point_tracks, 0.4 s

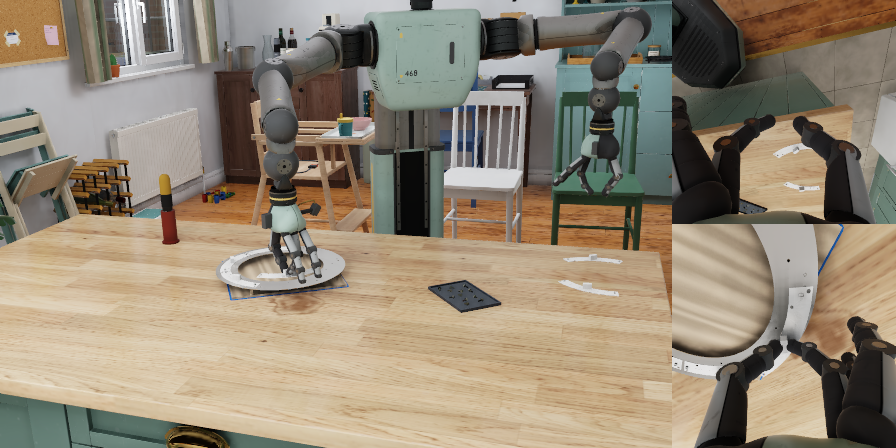R -109 94 1666, 4 96 28, 68 18 -71, 3, tips 0 -11 145, 23 77 145, 0 10 147, -23 78 145. L 676 -89 1934, 3 96 29, 82 14 -56, 20, tips 0 20 145, 23 -102 129, 0 -18 147, -23 -102 129. Base. Camera 622, -4 -96 -28
0: (283.2, 213.4, 1.633)
1: (283.0, 264.3, 1.674)
2: (289.4, 266.6, 1.658)
3: (0.000, -0.011, 0.145)
4: (0.023, 0.077, 0.145)
5: (0.000, 0.010, 0.147)
6: (-0.023, 0.078, 0.145)
10: (599.9, 142.4, 1.899)
11: (604.6, 189.2, 1.923)
12: (589.0, 187.5, 1.945)
13: (0.000, 0.020, 0.145)
14: (0.023, -0.102, 0.129)
15: (0.000, -0.018, 0.147)
16: (-0.023, -0.102, 0.129)
base: (0.000, 0.000, 0.000)

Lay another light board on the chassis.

0: (284.4, 221.5, 1.641)
1: (284.7, 272.4, 1.679)
2: (290.4, 274.4, 1.665)
3: (0.000, -0.003, 0.142)
4: (0.023, 0.078, 0.145)
5: (0.000, -0.003, 0.141)
10: (599.9, 142.4, 1.900)
11: (604.6, 189.2, 1.923)
12: (589.0, 187.5, 1.945)
14: (0.023, -0.101, 0.130)
